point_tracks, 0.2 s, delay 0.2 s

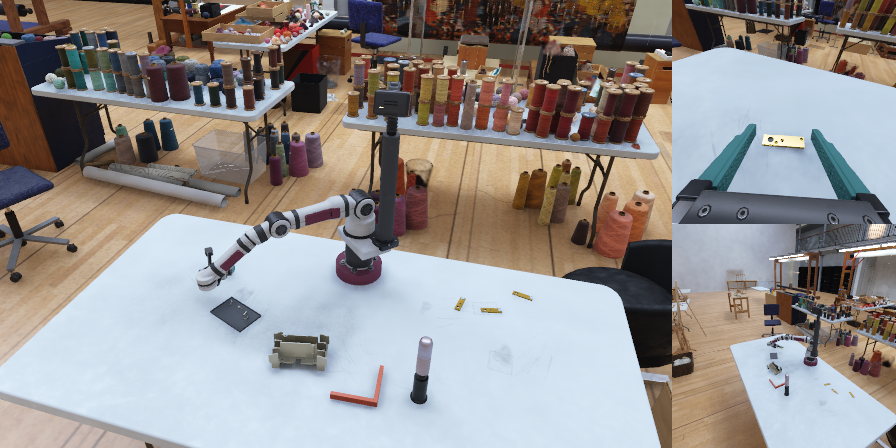R -420 162 1824, -5 -6 100, 100 -4 5, 80. Camera 1174, 0 -84 -55
0: (213.1, 272.8, 1.704)
1: (205.4, 268.1, 1.821)
2: (233.2, 267.0, 1.826)

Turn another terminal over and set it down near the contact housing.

0: (213.6, 273.8, 1.706)
1: (205.8, 269.0, 1.823)
2: (233.6, 267.9, 1.828)
